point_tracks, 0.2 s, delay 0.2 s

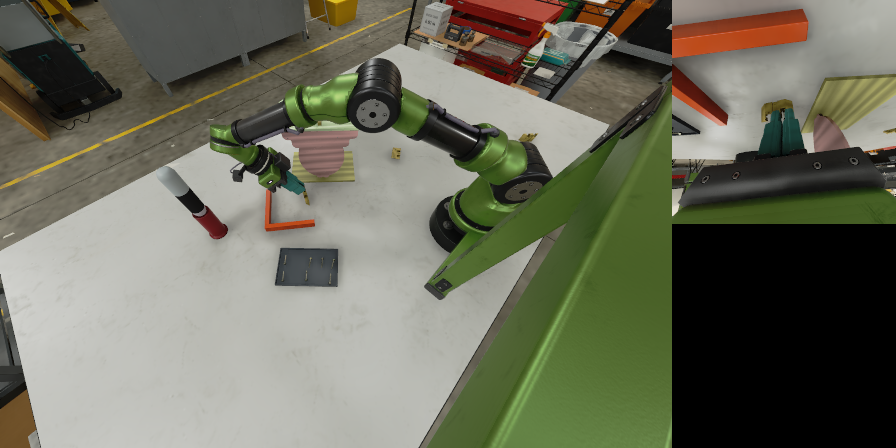R -105 -103 629, 55 33 77, -21 -84 50, 6. Camera 1291, 0 -51 -86
0: (263.6, 163.8, 0.537)
1: (298.1, 190.0, 0.622)
2: (296.9, 183.0, 0.636)

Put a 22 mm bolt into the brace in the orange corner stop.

0: (264.1, 165.1, 0.540)
1: (298.2, 190.7, 0.627)
2: (297.2, 184.3, 0.639)
